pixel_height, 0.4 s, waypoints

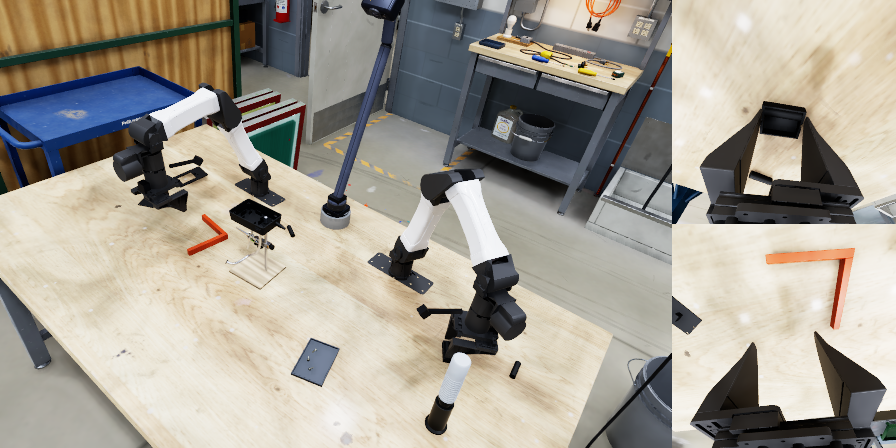R -403 806 1125, 4 100 2, 79 -1 -61, 75. L 356 890 727, -2 100 0, 18 0 98, 55. Camera 921, 5 60 80, 100 -9 0

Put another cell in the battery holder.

L464344060499511500505
